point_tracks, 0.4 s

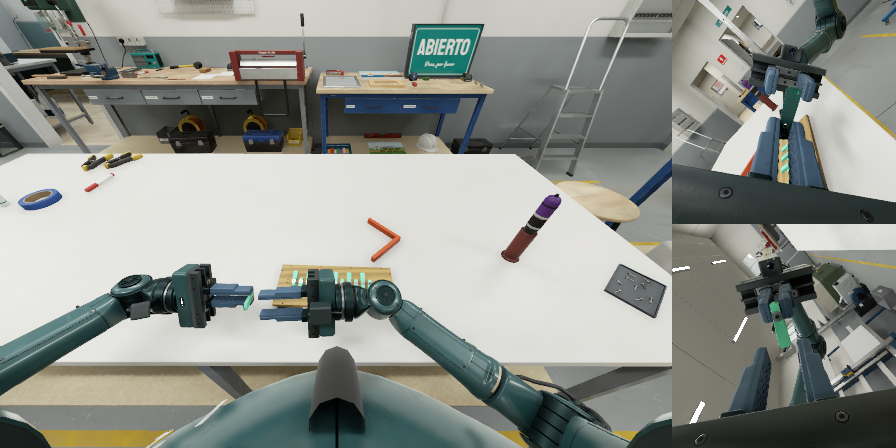R -123 143 413, -100 2 -8, 0 98 20, 27. L -172 137 444, 100 1 1, -1 98 22, 10. Base. Head 0 42. Camera 548, 0 -74 -67
0: (333.0, 300.8, 0.422)
1: (265.0, 291.3, 0.408)
2: (266.6, 315.5, 0.418)
10: (182.1, 294.1, 0.443)
11: (245.7, 301.6, 0.447)
12: (244.6, 287.4, 0.440)
base: (0.000, 0.000, 0.000)
head: (0.003, 0.733)

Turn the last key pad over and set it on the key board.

0: (330.9, 300.9, 0.422)
1: (262.7, 291.5, 0.408)
2: (264.5, 315.5, 0.418)
10: (183.7, 294.2, 0.443)
11: (247.1, 299.3, 0.446)
12: (246.3, 289.7, 0.442)
